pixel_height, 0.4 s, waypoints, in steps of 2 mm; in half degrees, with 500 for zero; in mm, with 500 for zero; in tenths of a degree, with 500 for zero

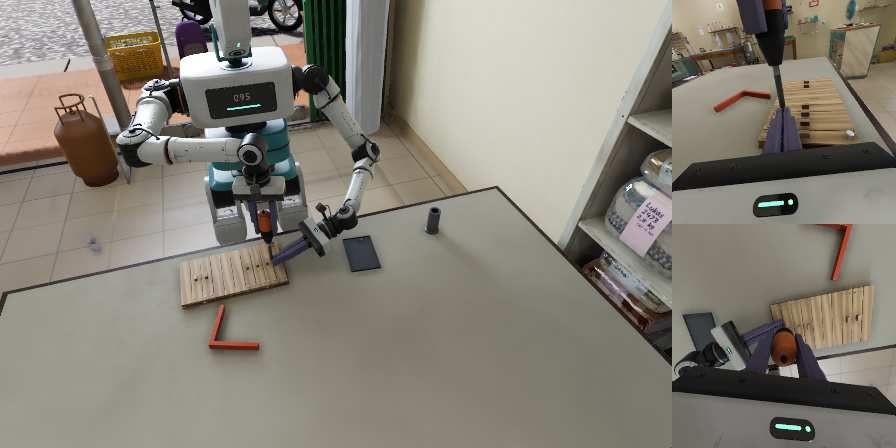R -209 808 897, 0 100 0, -100 0 4, 37. L -199 942 903, -85 24 -47, -49 0 87, 1. Base. Camera 1761, -1 66 75, 100 2 0

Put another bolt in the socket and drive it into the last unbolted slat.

R265227477500493500490 L274259409500501499515
